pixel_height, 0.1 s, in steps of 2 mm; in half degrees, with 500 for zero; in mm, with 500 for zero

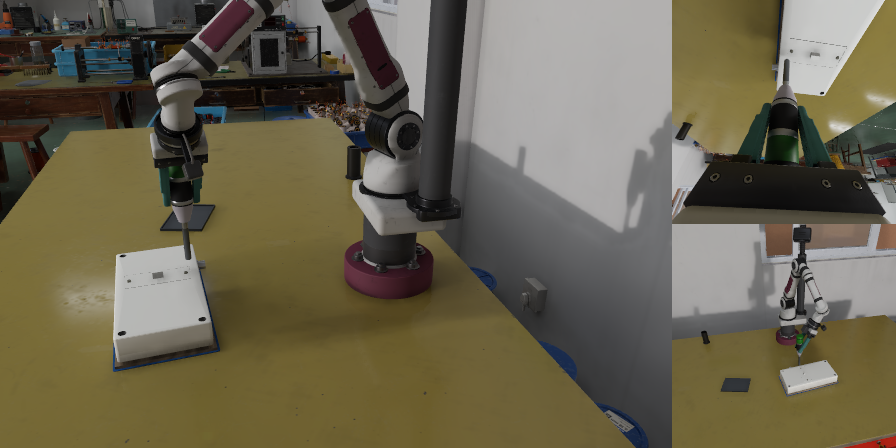R -263 353 903, -18 87 46, -93 -1 -36, 37. Camera 1303, 0 41 91, 100 0 0

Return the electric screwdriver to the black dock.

R197184479501507499463
